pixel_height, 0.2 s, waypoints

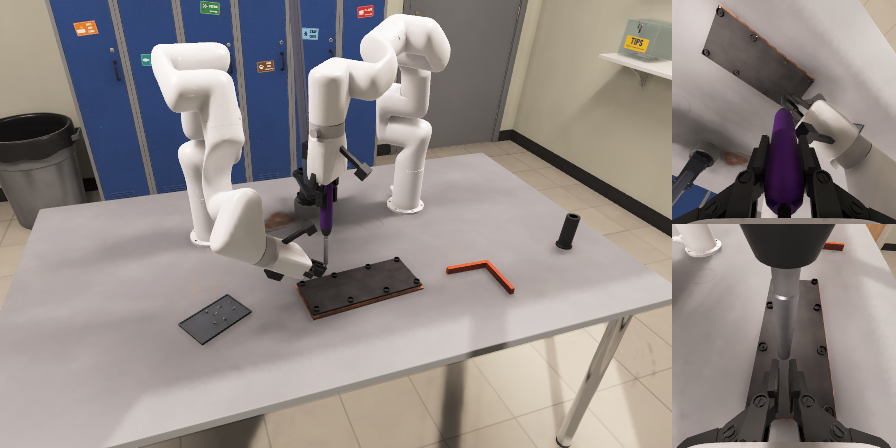R -38 720 929, 73 58 37, 46 0 -89, 10. L -11 517 942, 0 100 0, -52 0 -85, 30. Camera 816, 1 54 84, 100 -2 0

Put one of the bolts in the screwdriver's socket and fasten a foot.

R310270091499499502500 L325193300500500500470
